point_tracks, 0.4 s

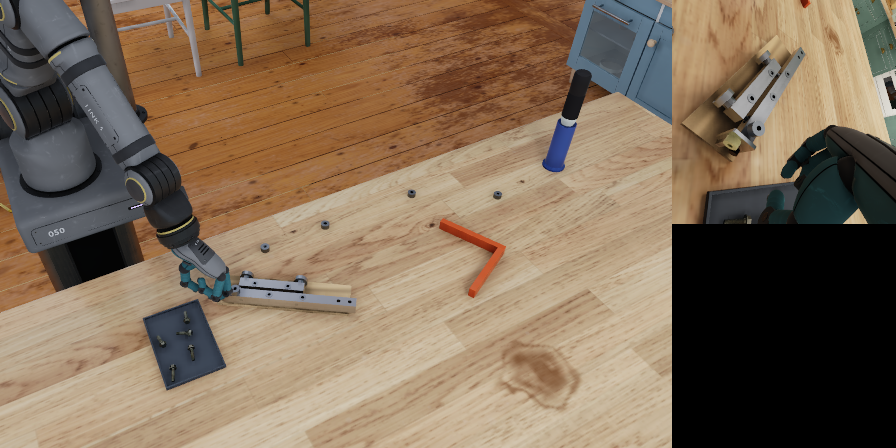R -218 118 1008, -28 78 56, 91 40 -10, 8, tips 15 25 90, 15 54 91, 5 37 62. Base. Camera 846, 1 -72 -70
0: (213.2, 238.7, 0.941)
1: (193.4, 291.8, 1.009)
2: (208.4, 298.7, 1.006)
3: (0.015, 0.025, 0.090)
4: (0.015, 0.054, 0.091)
5: (0.005, 0.037, 0.062)
base: (0.000, 0.000, 0.000)

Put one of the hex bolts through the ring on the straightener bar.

0: (194.9, 249.3, 0.924)
1: (185.4, 300.1, 1.003)
2: (201.6, 302.9, 1.004)
4: (0.015, 0.053, 0.091)
